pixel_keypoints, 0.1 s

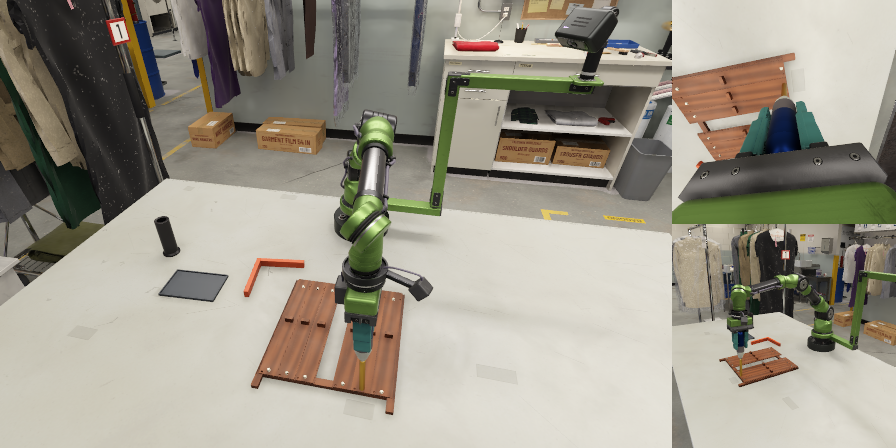R 48 189 662, 3 85 53, -21 53 -82, 34. Camera 691, -2 -83 -56

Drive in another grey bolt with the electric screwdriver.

R528592511529654506525683520
